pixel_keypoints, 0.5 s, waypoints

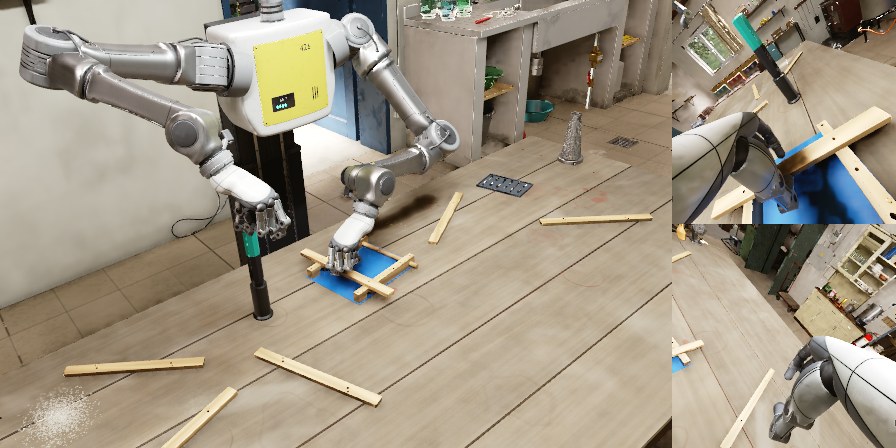R -138 23 1127, 7 86 51, 89 18 -43, 22, tips 15 24 122, 17 77 123, 7 47 80, -11 44 71. L 22 117 1482, 2 89 46, 64 -36 68, 15, tips 16 -29 122, 18 -72 124, 7 -47 80, -11 -43 71. Base. Camera 876, -7 -86 -50

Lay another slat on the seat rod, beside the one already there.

R454431560452507561472513559t500499500i500501500m500500500r500500500 L514475496520534497508544495t499504500i499496500m500500500r500500500 B500500500
